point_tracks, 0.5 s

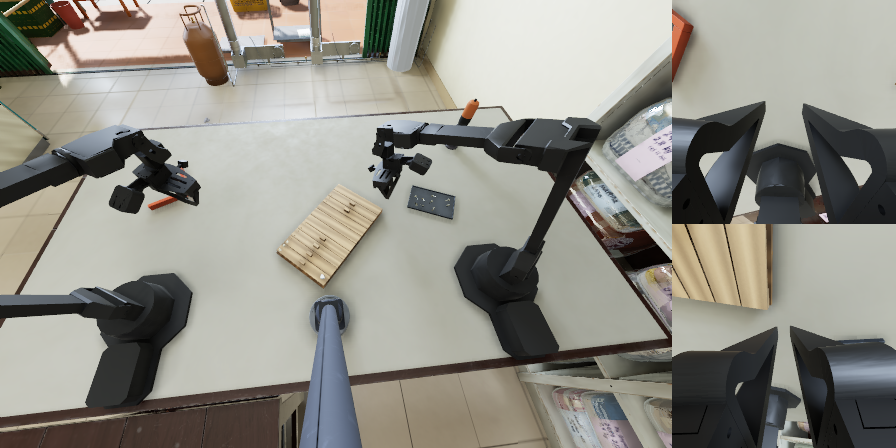R 165 -90 731, 18 71 68, 47 -67 57, 11. L -385 -60 615, 0 49 87, 92 35 -19, 34. Head -6 60. Camera 652, 0 -50 -87
0: (386.9, 159.7, 0.649)
1: (386.1, 197.0, 0.722)
2: (389.5, 191.1, 0.740)
10: (158.4, 168.4, 0.511)
11: (196.4, 203.6, 0.610)
12: (180.1, 196.9, 0.620)
head: (-0.099, 1.047)

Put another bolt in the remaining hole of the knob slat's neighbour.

0: (408.9, 150.5, 0.700)
1: (412.0, 188.3, 0.754)
2: (418.3, 183.7, 0.765)
10: (158.5, 168.4, 0.511)
11: (196.3, 203.7, 0.610)
12: (180.1, 196.9, 0.620)
